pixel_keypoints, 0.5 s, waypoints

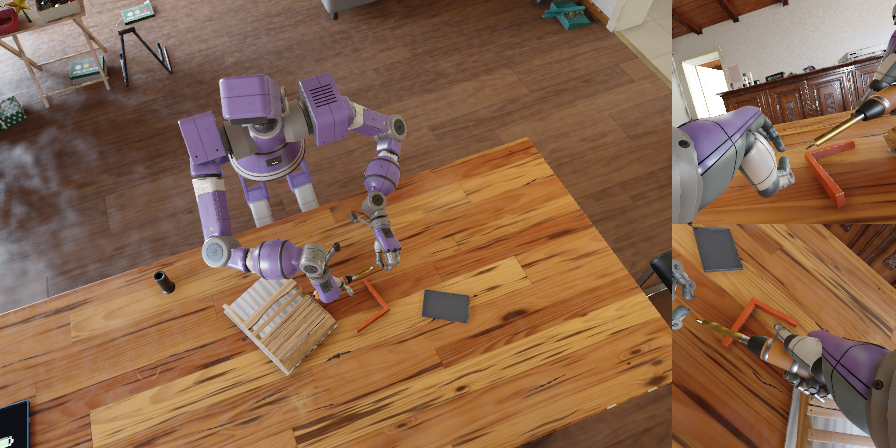R -23 201 1711, -10 9 99, 47 88 -3, 0, tips 66 96 78, 21 32 75, 5 28 62, -11 27 53. L 158 149 1747, -3 96 29, -48 -26 84, 2, tips 18 -34 106, 18 -60 108, 7 -43 74, -10 -40 66. Base. Camera 2397, -7 -53 -84

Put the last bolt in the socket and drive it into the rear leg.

R495573487486588482490595480t498500502i500500494m501502497r500502498 L549515500546566498548567502t500500500i500500500m500500500r500500500 B500500500
